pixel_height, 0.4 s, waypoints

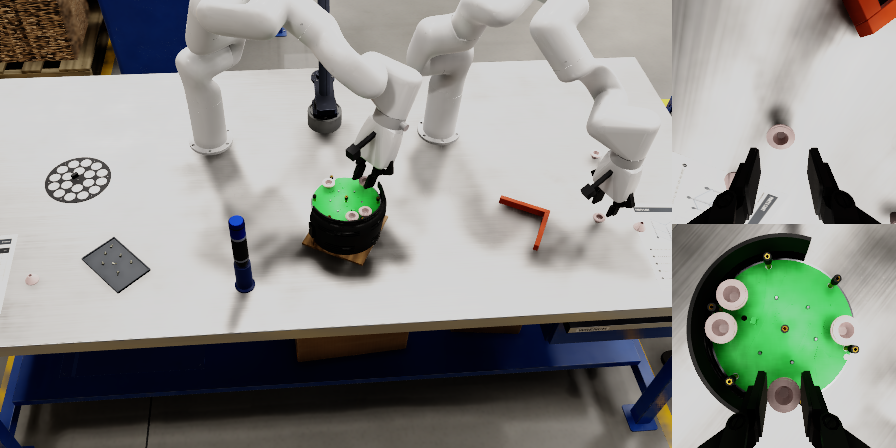R 92 1183 1190, -30 92 -24, -70 -4 72, 31. L 709 1269 1190, 0 100 0, -48 0 88, 44. Camera 1337, 1 75 66, 100 -2 0

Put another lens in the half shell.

R364177142500500500484 L606201069500500500500
